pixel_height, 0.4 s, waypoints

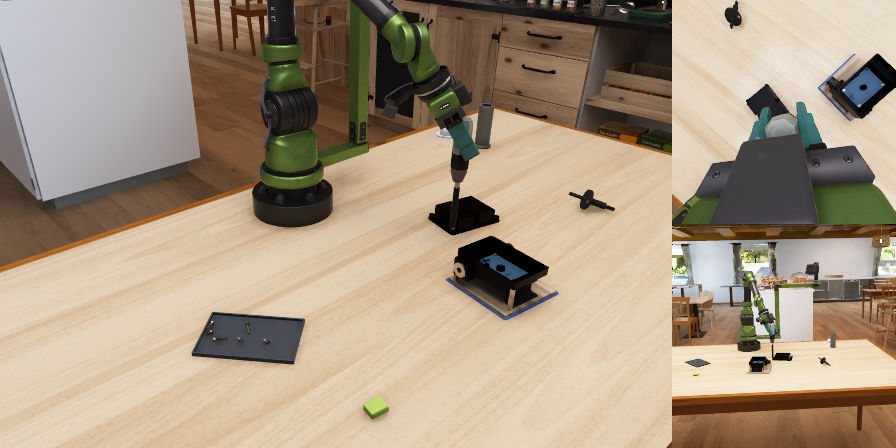R 239 372 975, 53 85 0, -1 0 -100, 35. Camera 553, 0 48 88, 100 0 0

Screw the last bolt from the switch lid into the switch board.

R467147179500500500490
